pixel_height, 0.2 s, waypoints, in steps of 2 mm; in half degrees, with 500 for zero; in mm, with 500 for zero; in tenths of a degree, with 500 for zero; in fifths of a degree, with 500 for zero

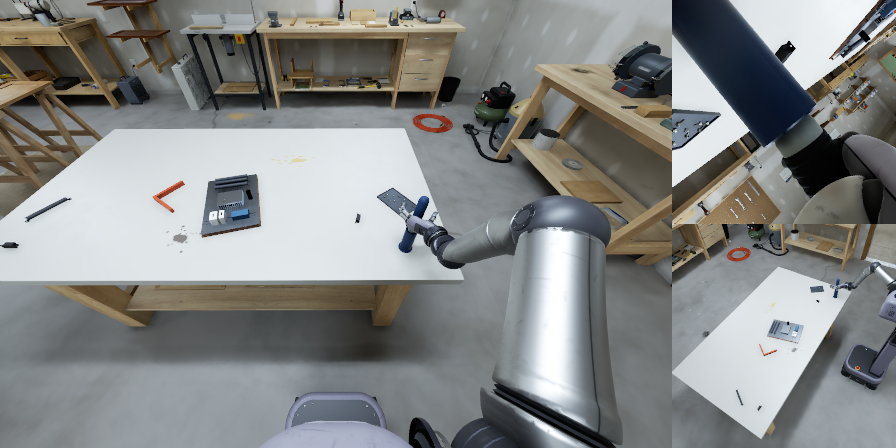R 268 541 511, 36 12 92, -93 15 35, 81, tips 13 -8 104, 18 87 105, 3 88 105, -11 88 102. Base. Head 0 50. Camera 1435, 0 76 65, 100 0 0

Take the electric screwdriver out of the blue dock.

R419210447500500500489t500508500i500498500m500495500r500497500 B500500500
